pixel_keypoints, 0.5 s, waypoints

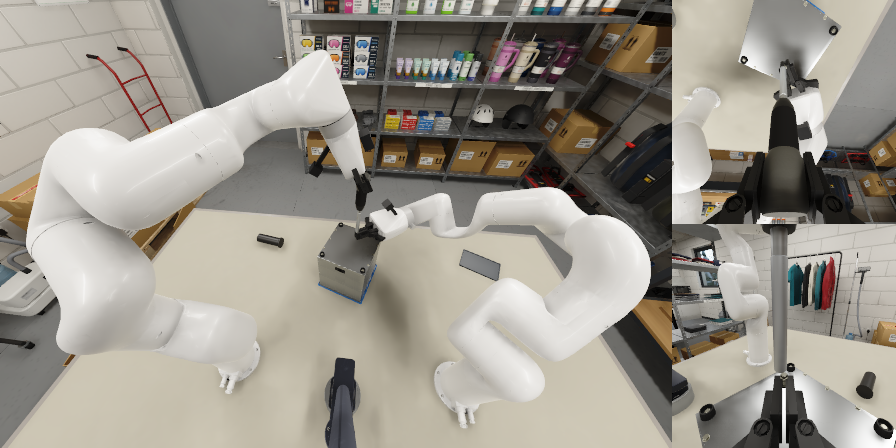R 87 30 735, -92 31 -25, -40 -67 63, 3. L 69 -110 570, 42 61 67, -3 -73 68, 34. Camera 1568, 0 -68 -73

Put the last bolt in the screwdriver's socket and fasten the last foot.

R556495500528518496523507505 L507371502525426494526440510
